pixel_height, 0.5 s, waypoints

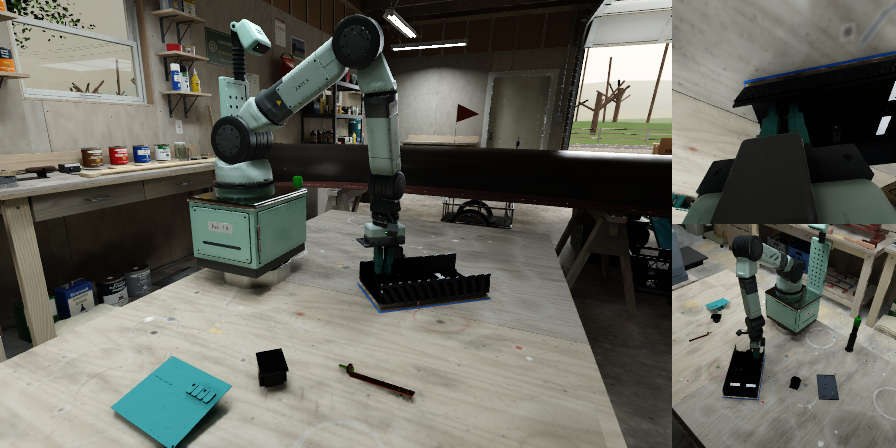R 127 365 902, 0 100 0, 97 0 25, 16. Camera 418, 0 26 97, 100 -1 0

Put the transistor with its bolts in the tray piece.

R382271045500500500484
